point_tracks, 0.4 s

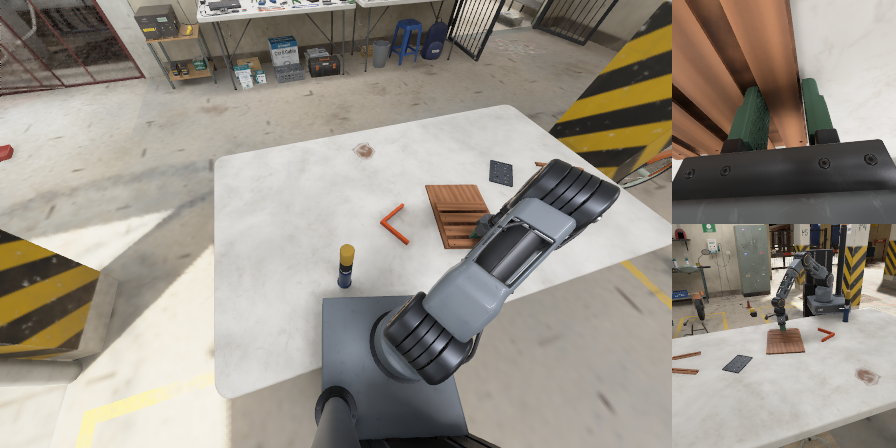R 509 63 805, -13 55 82, 1 83 -56, 33. Base. Camera 733, 0 -55 -83
0: (501.3, 221.9, 0.706)
1: (474.1, 234.2, 0.820)
2: (479.5, 247.2, 0.790)
base: (0.000, 0.000, 0.000)

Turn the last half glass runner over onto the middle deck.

0: (505.0, 218.1, 0.690)
1: (476.7, 231.1, 0.804)
2: (482.3, 244.3, 0.774)
